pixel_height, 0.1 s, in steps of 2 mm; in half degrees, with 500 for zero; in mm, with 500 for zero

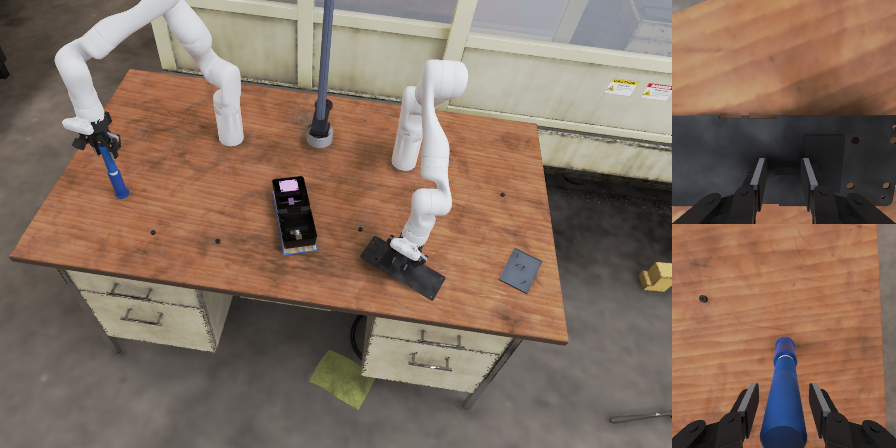R -657 1188 1189, 0 100 -1, -95 0 32, 50. L 279 1345 917, -10 99 6, -85 -12 51, 34. Camera 2151, 4 79 62, 100 -5 0

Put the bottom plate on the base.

R104150481 L401260403500500500466
